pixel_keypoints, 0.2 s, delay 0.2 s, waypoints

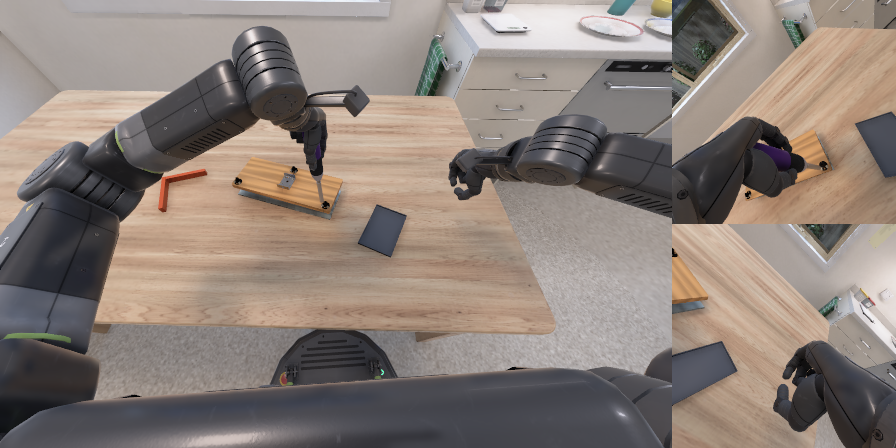R 272 -78 519, 0 54 84, -6 -84 54, 1, tips 17 35 106, 18 59 107, 6 43 74, -10 40 66, -21 39 60. L -44 -141 482, -1 57 82, -18 81 -56, 23, tips 16 -27 124, 23 -64 125, 6 -65 125, -10 -42 56, -22 -42 51. Base. Head -3 53. Camera 559, 0 -53 -85

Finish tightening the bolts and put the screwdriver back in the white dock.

R645384499t500500500i500500500m500500498r500500500l500500499 L474316504477408513480395496t502478493i498511496m500512495r500501500l500500500 B500500500
